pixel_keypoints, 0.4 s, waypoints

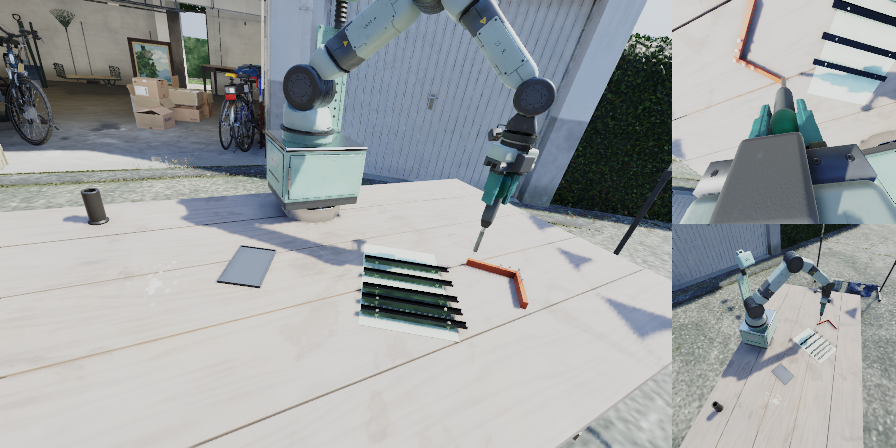R 379 -61 719, -11 88 46, -95 3 -30, 34. Camera 451, 11 -88 -47

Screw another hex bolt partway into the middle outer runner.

R661395332644482336634480358
